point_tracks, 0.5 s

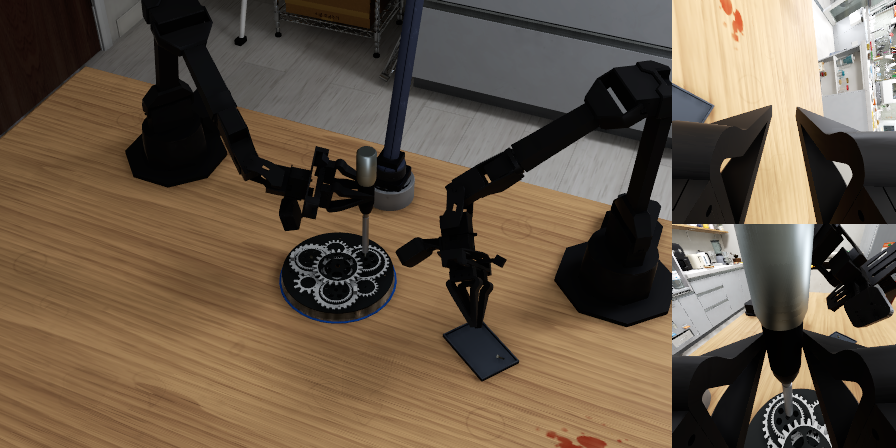R 53 -54 1578, 98 21 5, -11 68 -73, 29. L 213 150 1427, 7 97 -22, -44 -17 -88, 22. Camera 1231, -1 -73 -68
0: (297.4, 176.7, 1.572)
1: (366.8, 182.3, 1.596)
2: (364.4, 201.0, 1.560)
10: (464.6, 243.7, 1.453)
11: (467.9, 318.2, 1.409)
12: (476.2, 320.2, 1.445)

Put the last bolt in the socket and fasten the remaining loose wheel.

0: (297.4, 177.5, 1.576)
1: (366.6, 183.7, 1.598)
2: (364.4, 200.7, 1.565)
10: (480.9, 255.6, 1.437)
11: (499.3, 332.1, 1.421)
12: (492.2, 328.3, 1.463)
